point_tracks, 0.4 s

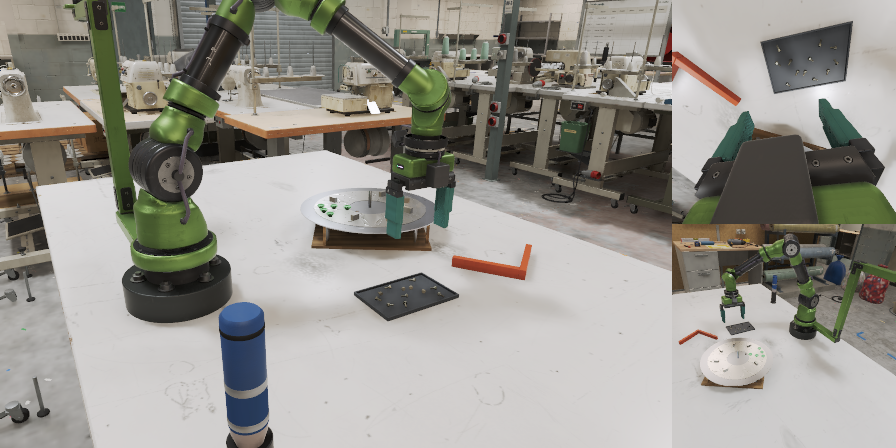R 141 1 839, -2 93 36, -86 17 -49, 94. Camera 401, 1 -94 -35
0: (423.3, 154.7, 0.796)
1: (442.2, 217.8, 0.867)
2: (390.7, 229.2, 0.812)

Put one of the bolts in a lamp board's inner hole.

0: (421.4, 169.2, 0.753)
1: (443.6, 235.0, 0.821)
2: (387.0, 247.4, 0.770)
